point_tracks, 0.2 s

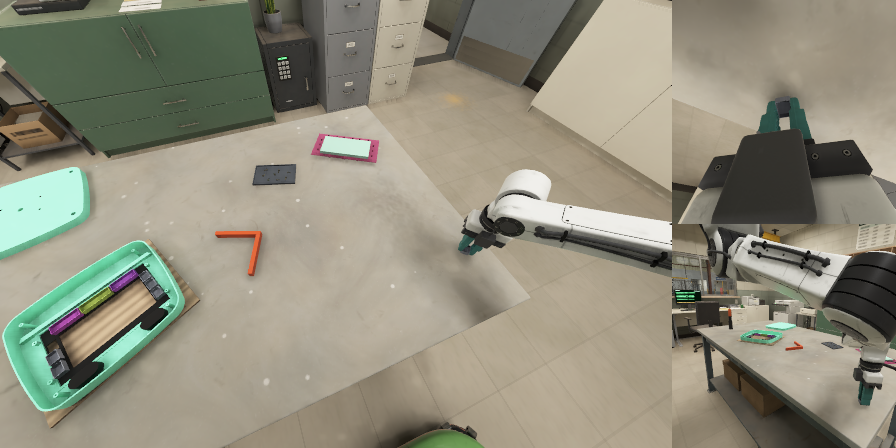R 367 65 638, 0 55 83, -89 -39 25, 19. Base. Head -20 56. Camera 1349, 0 -56 -83
0: (491.5, 222.1, 0.538)
1: (474.0, 249.0, 0.633)
2: (459.7, 243.3, 0.643)
base: (0.000, 0.000, 0.000)
head: (-0.347, 0.979)

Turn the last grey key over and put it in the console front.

0: (494.3, 215.1, 0.514)
1: (473.9, 243.5, 0.610)
2: (462.9, 238.9, 0.618)
